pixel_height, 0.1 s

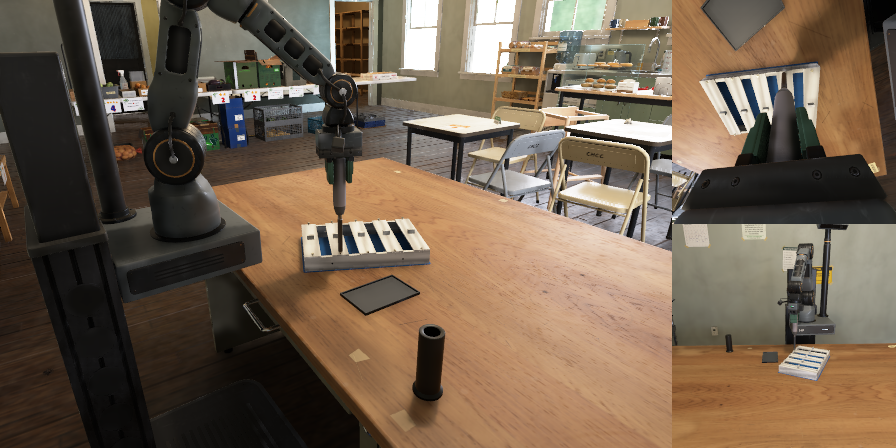R 2 279 960, 0 100 0, -98 0 -17, 30. Base. Camera 514, -1 38 93, 100 2 0

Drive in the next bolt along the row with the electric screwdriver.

R338177233500500500471 B500500500
